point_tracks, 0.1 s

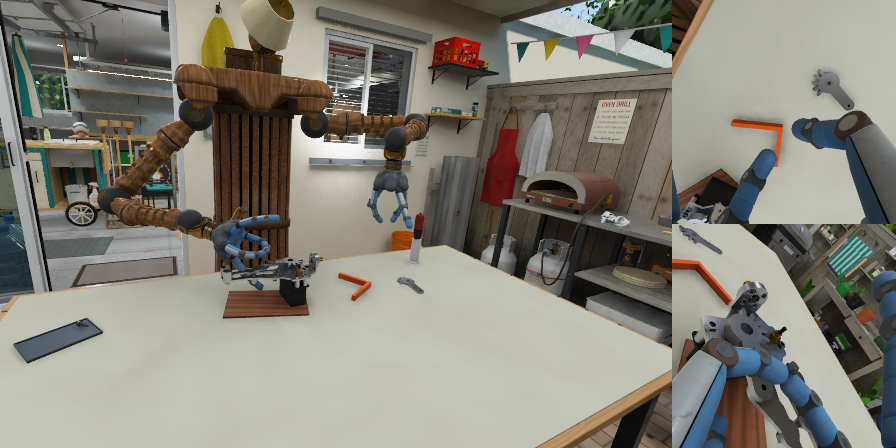R -212 91 1015, 92 35 -20, -29 24 -93, 0, tips 0 -8 162, 119 0 176, 0 9 162, -116 0 177. L 187 -21 1221, -7 96 28, 93 -3 36, 31, tips 0 25 179, 146 0 158, 0 -25 179, -146 0 158. Base. Camera 540, 7 -96 -27
0: (232.1, 238.8, 1.039)
1: (267.3, 251.7, 1.024)
2: (264.1, 253.8, 1.006)
3: (0.000, -0.008, 0.162)
4: (0.119, 0.000, 0.176)
5: (0.000, 0.009, 0.162)
6: (-0.116, 0.000, 0.177)
10: (389.8, 184.9, 1.188)
11: (391.9, 217.0, 1.230)
12: (379.8, 217.4, 1.212)
13: (0.000, 0.025, 0.179)
14: (0.146, 0.000, 0.158)
15: (0.000, -0.025, 0.179)
16: (-0.146, 0.000, 0.158)
base: (0.000, 0.000, 0.000)

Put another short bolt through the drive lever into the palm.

0: (232.1, 240.1, 1.040)
1: (267.2, 253.0, 1.025)
2: (264.1, 255.2, 1.007)
3: (0.000, 0.000, 0.155)
4: (0.118, 0.000, 0.177)
5: (0.000, -0.002, 0.154)
